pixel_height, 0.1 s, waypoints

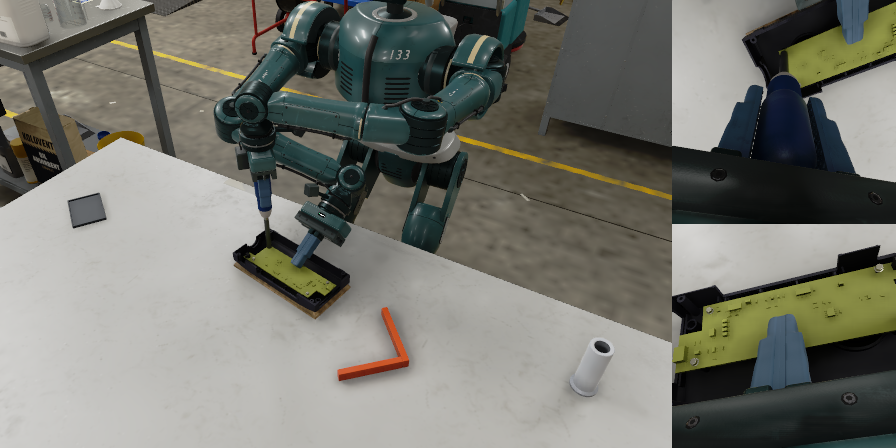R -81 810 847, -55 53 -64, -76 0 65, 0. L -149 679 905, -1 100 0, 25 0 -97, 34. Base. Camera 854, 0 64 77, 100 0 0

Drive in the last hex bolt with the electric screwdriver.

R297261041502499499501 L263196169500500500466 B500500500
